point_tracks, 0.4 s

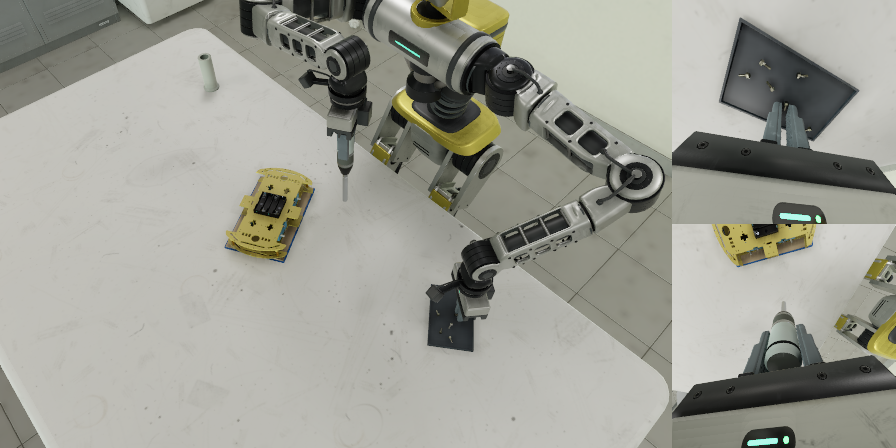R 21 -156 1072, 1 60 80, 28 -77 57, 35. L 272 193 1158, 1 60 80, -10 -79 60, 8. Base. Camera 1822, -1 -60 -80
0: (346.2, 98.3, 0.976)
1: (341.8, 154.8, 1.056)
2: (349.2, 136.1, 1.088)
10: (471.2, 283.6, 1.062)
11: (459.1, 306.1, 1.166)
12: (462.2, 317.7, 1.149)
base: (0.000, 0.000, 0.000)

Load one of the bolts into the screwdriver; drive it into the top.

0: (346.2, 97.9, 0.975)
1: (342.6, 152.7, 1.058)
2: (348.6, 137.5, 1.084)
10: (471.0, 283.5, 1.063)
11: (459.1, 306.6, 1.167)
12: (461.8, 317.0, 1.151)
